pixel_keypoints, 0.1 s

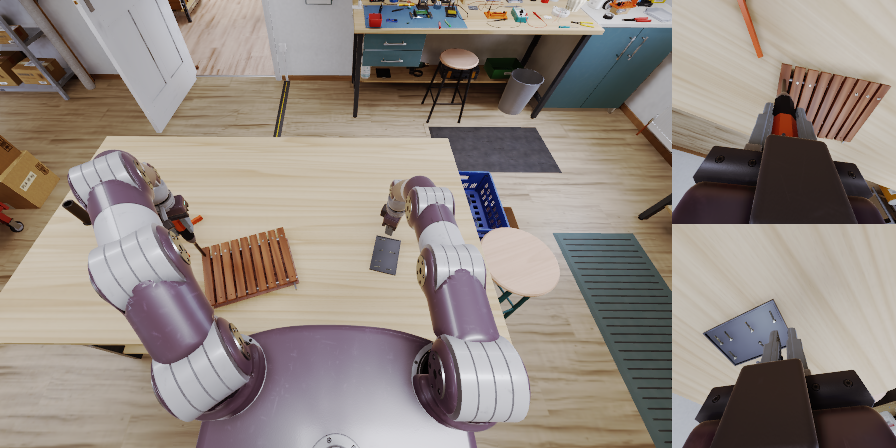R 200 22 1053, 0 56 83, 48 -73 49, 12. L -469 15 873, 0 56 83, 95 -26 17, 31. Base. Camera 1714, 0 -55 -83

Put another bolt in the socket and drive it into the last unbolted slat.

R558479500 L328470499351505496344507502 B500500500
